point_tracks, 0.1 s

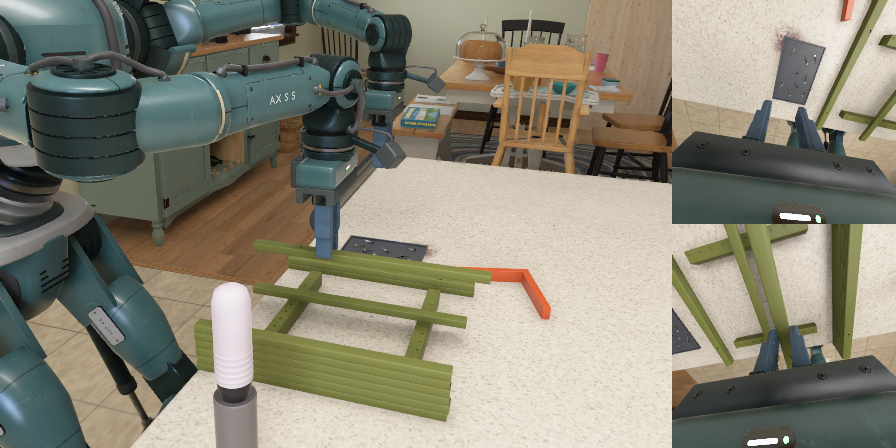R -12 27 792, -2 93 36, -28 34 -90, 17. L 80 -117 1076, -3 93 37, -29 34 -89, 34. Base. Camera 452, 2 -93 -36
0: (327.7, 153.9, 0.749)
1: (330.2, 238.7, 0.809)
2: (321.8, 249.2, 0.776)
10: (384.5, 87.7, 1.032)
11: (377.2, 160.4, 1.051)
12: (384.0, 152.8, 1.100)
base: (0.000, 0.000, 0.000)

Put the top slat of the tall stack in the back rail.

0: (325.7, 162.6, 0.761)
1: (325.7, 247.7, 0.813)
2: (321.1, 253.5, 0.795)
10: (384.7, 87.8, 1.032)
11: (377.3, 160.5, 1.051)
12: (384.1, 152.9, 1.100)
